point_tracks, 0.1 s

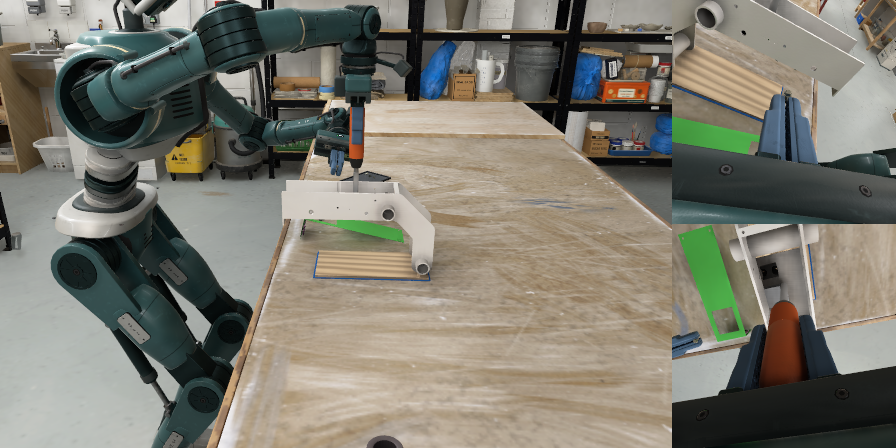R 41 -173 1115, -1 92 39, -4 39 -92, 29. L 1 -127 1321, -4 66 -75, -98 -19 -11, 2. Base. Camera 560, 0 -92 -39
0: (357.7, 71.8, 1.068)
1: (356.1, 131.5, 1.138)
2: (356.1, 137.7, 1.092)
10: (337.3, 140.0, 1.411)
11: (330.8, 167.3, 1.319)
12: (339.9, 169.1, 1.322)
base: (0.000, 0.000, 0.000)

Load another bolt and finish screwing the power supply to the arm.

0: (358.0, 74.6, 1.070)
1: (356.5, 135.8, 1.126)
2: (356.5, 138.4, 1.107)
10: (336.0, 143.7, 1.396)
11: (329.4, 169.6, 1.301)
12: (338.1, 170.1, 1.301)
